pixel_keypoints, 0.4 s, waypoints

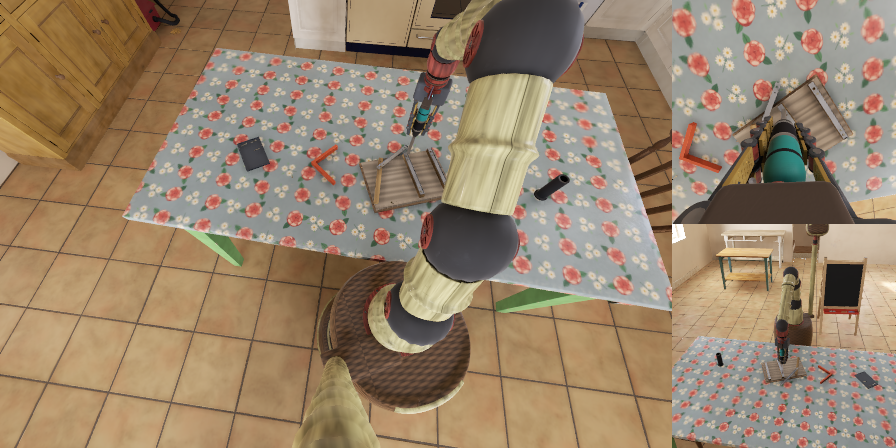R 278 -328 887, 1 40 92, 94 32 -15, 34. Base. Camera 1623, 0 -40 -92

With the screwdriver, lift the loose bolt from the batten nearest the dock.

R591309504577353498583352508 B500500500
